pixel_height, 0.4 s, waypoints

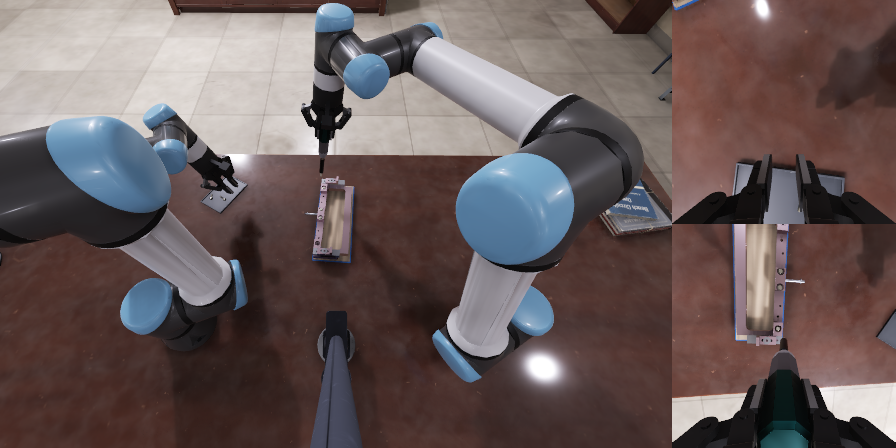R -31 561 622, -10 99 -1, -99 -10 2, 29. L -353 748 577, 34 94 -5, -42 11 -90, 21. Camera 847, 0 87 50, 100 0 0

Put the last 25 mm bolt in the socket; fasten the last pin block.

R330133263499499490490 L217188060510521536495
